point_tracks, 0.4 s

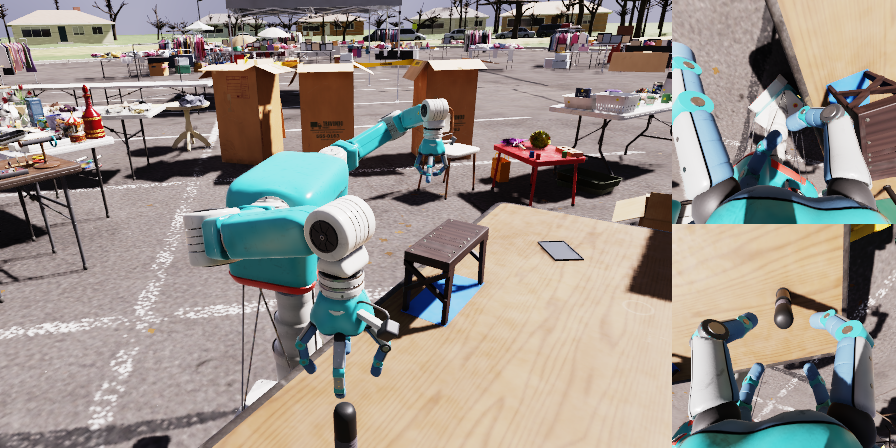R 10 203 658, 2 93 37, -100 -1 10, 76, tips 0 -45 123, 44 0 123, 0 44 123, -44 0 123. L 312 -160 1540, 2 93 38, 96 8 -25, 11, tips 0 12 111, 97 0 108, 0 -12 111, -96 0 109. Base. Camera 722, -2 -93 -38
0: (340.5, 292.1, 0.614)
1: (376.1, 367.8, 0.653)
2: (308.7, 364.8, 0.663)
3: (0.000, -0.045, 0.123)
4: (0.044, 0.000, 0.123)
5: (0.000, 0.044, 0.123)
6: (-0.044, 0.000, 0.123)
10: (431.6, 138.7, 1.495)
11: (434.2, 175.0, 1.536)
12: (424.7, 174.5, 1.544)
13: (0.000, 0.012, 0.111)
14: (0.097, 0.000, 0.108)
15: (0.000, -0.012, 0.111)
16: (-0.096, 0.000, 0.109)
base: (0.000, 0.000, 0.000)

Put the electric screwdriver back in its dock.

done
